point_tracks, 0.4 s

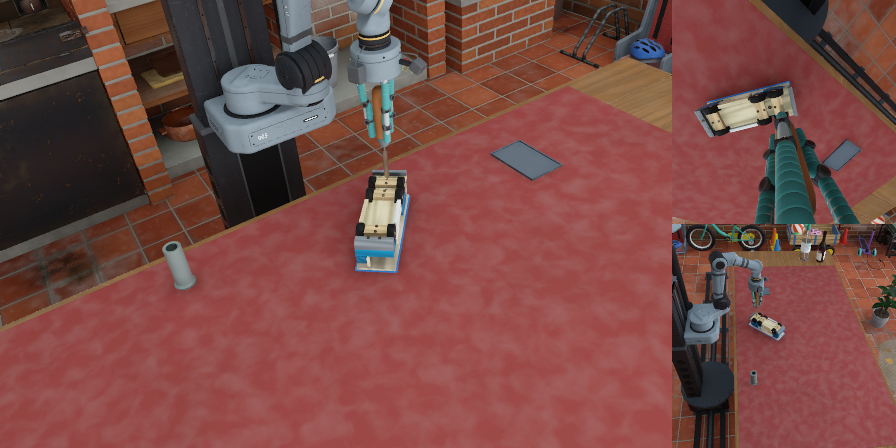R 101 -201 1339, 12 77 63, -30 -57 76, 32. Base. Camera 906, -13 -77 -63
0: (377.2, 79.5, 1.264)
1: (386.1, 135.8, 1.319)
2: (377.5, 124.9, 1.359)
base: (0.000, 0.000, 0.000)

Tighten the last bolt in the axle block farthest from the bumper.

0: (377.6, 81.1, 1.266)
1: (383.9, 133.9, 1.333)
2: (380.6, 129.7, 1.349)
